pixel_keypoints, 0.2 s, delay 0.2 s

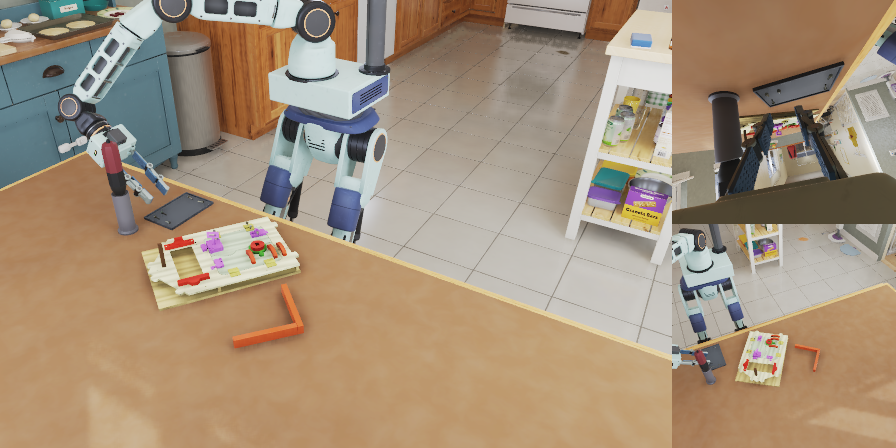R -448 -83 1432, 69 73 -5, 54 -46 70, 40. Base. Camera 773, 0 -84 -54

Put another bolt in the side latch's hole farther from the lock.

R284405509307464507326449507 B500500500
